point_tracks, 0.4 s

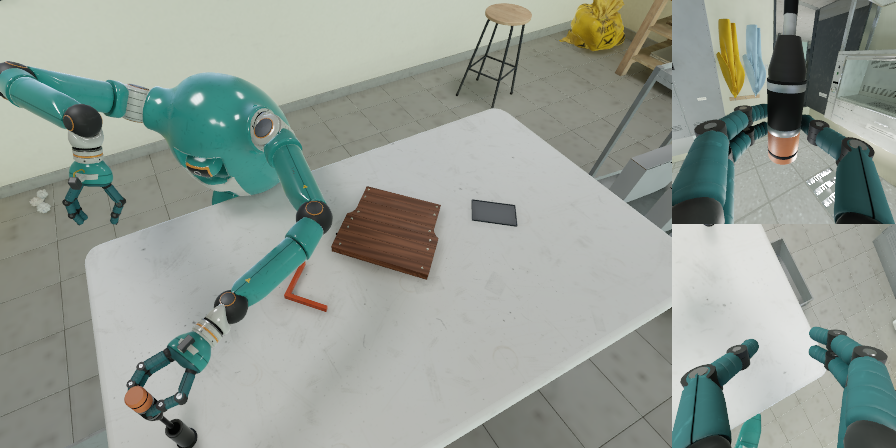R -579 -16 995, -12 89 44, -99 -6 -15, 56, tips 0 -37 145, 12 36 147, -12 36 146. L -354 330 759, -55 65 -53, 84 41 -36, 29, tips 0 24 145, 12 -22 146, -12 -22 146. Base. Camera 1065, -1 -64 -77
0: (89.7, 169.7, 0.942)
1: (113.3, 217.6, 1.000)
2: (79.7, 215.5, 0.989)
3: (0.000, -0.037, 0.145)
4: (0.012, 0.036, 0.147)
5: (-0.012, 0.036, 0.146)
10: (191.3, 348.6, 0.823)
11: (152.8, 408.8, 0.751)
12: (135.1, 393.7, 0.768)
13: (0.000, 0.024, 0.145)
14: (0.012, -0.022, 0.146)
15: (-0.012, -0.022, 0.146)
base: (0.000, 0.000, 0.000)

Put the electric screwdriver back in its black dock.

0: (89.8, 169.6, 0.943)
1: (113.5, 217.5, 1.001)
2: (79.7, 215.4, 0.989)
3: (0.000, -0.038, 0.145)
4: (0.012, 0.035, 0.147)
10: (195.4, 353.2, 0.843)
11: (155.5, 409.9, 0.774)
12: (143.5, 399.7, 0.786)
13: (0.000, -0.006, 0.133)
14: (0.012, 0.003, 0.136)
15: (-0.012, 0.005, 0.135)
